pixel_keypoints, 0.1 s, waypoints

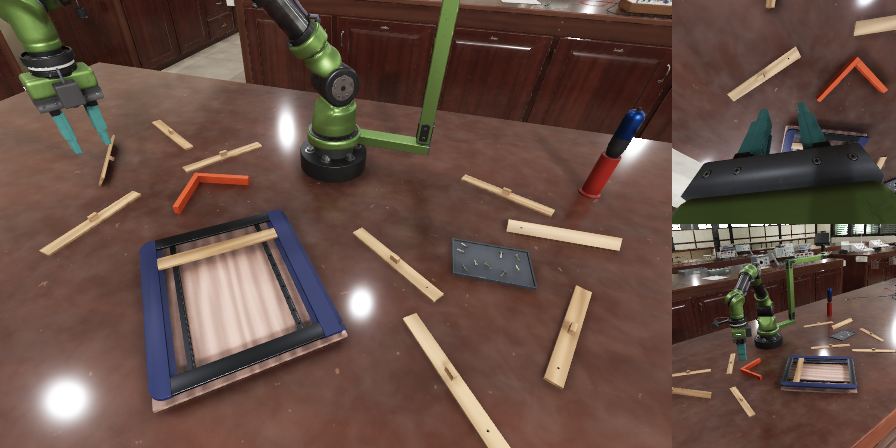R -447 -151 653, -1 75 67, 73 -45 51, 38. Camera 508, 2 -75 -66

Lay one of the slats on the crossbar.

R211332554230432545256413549
